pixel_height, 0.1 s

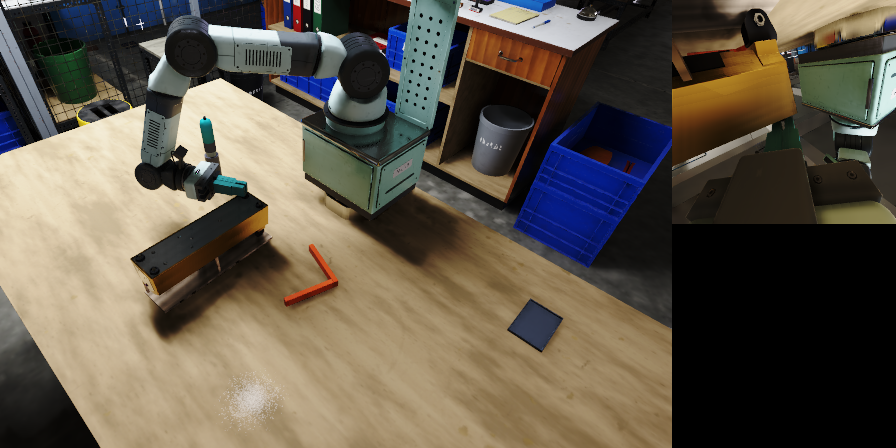R -200 652 806, 97 2 -23, 23 0 97, 5. Camera 790, 3 68 73, 100 -4 0

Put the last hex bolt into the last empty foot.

R240188137500500500496
